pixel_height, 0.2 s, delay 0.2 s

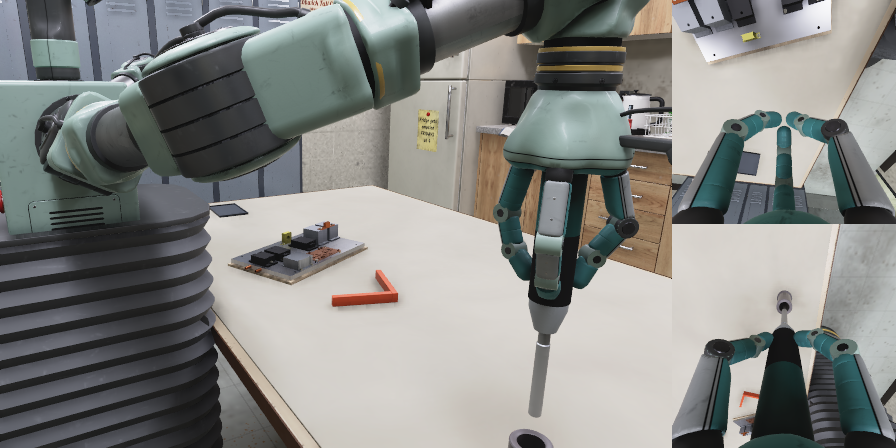R 182 152 396, 0 100 1, -100 0 -1, 27, tips 0 -22 146, 20 10 146, -16 13 145. L -244 211 1274, 0 100 0, -31 0 -95, 8, tips 0 12 147, 10 -6 146, -11 -6 146. Base. Camera 421, 0 27 96, 100 -1 0

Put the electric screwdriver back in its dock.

R549298244500500500485t499531482i462480471m534476470 L239166210500500500499t500500500i500500500m500500500
